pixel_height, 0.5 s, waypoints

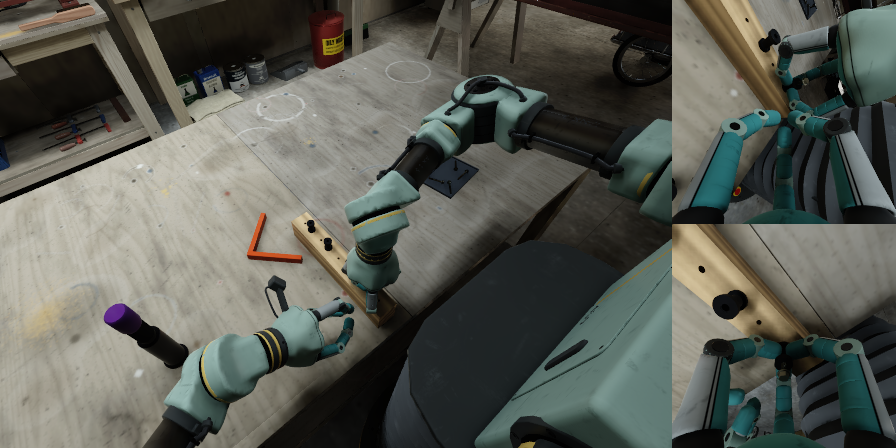R 42 598 297, 0 100 0, 83 0 -55, 8, tips 0 -12 132, 10 5 132, -11 6 132. L -12 568 236, 67 53 53, 41 -85 33, 11, tips 0 14 147, 12 -6 147, -12 -6 146. Base. Camera 661, -4 78 62, 100 5 0

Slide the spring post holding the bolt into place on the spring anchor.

R376297063500500500492t500501499i496498498m504498497 L343314093500500500501t500500500i500500500m500500500 B500500500
